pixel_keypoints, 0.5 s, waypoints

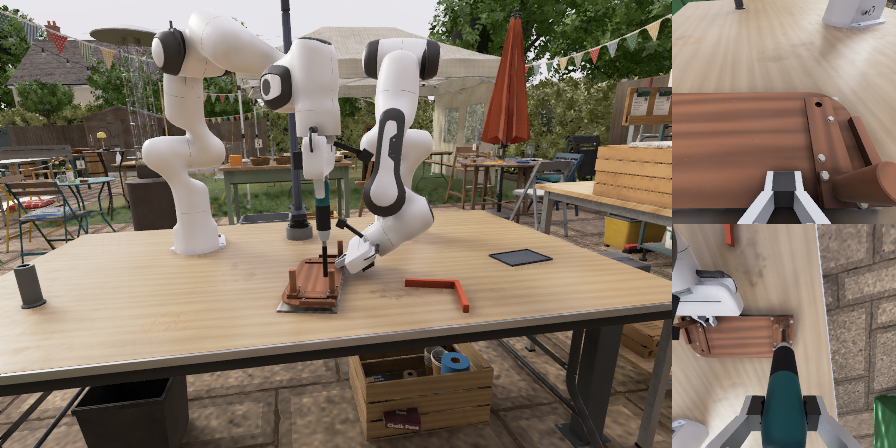R -29 -70 727, 4 97 25, -9 25 -96, 31. L 10 107 973, -83 51 22, 10 -25 96, 0. Camera 380, -3 -97 -25

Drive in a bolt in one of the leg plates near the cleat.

R482369506488455499482460513 L539527503503556507502562499
